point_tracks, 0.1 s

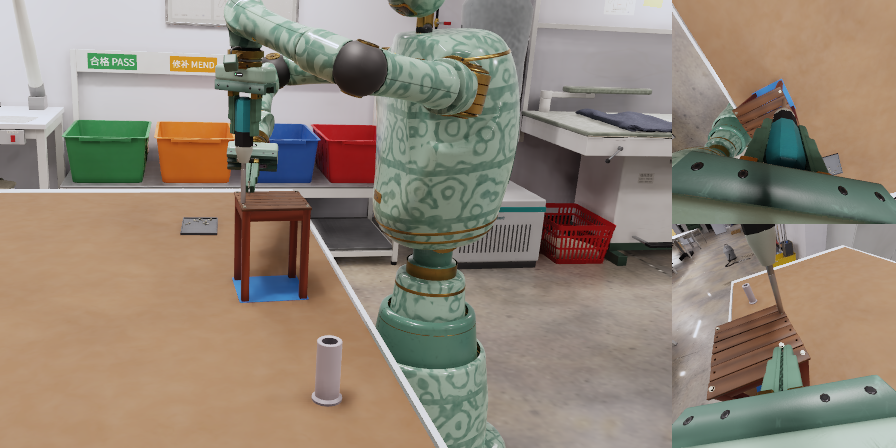R -187 -83 1568, 0 72 -70, -100 -4 -5, 2. L -180 -187 1430, -5 96 29, -91 -17 39, 34. Base. Camera 588, 5 -96 -28
0: (252.5, 148.6, 1.651)
1: (253.4, 184.9, 1.568)
2: (243.3, 184.4, 1.567)
10: (244.6, 65.5, 1.395)
11: (231.8, 126.2, 1.440)
12: (255.5, 129.4, 1.419)
base: (0.000, 0.000, 0.000)

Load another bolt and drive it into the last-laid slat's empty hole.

0: (252.2, 149.9, 1.652)
1: (252.8, 186.6, 1.570)
2: (243.2, 186.2, 1.569)
10: (244.2, 66.3, 1.395)
11: (238.9, 128.0, 1.434)
12: (247.6, 129.1, 1.426)
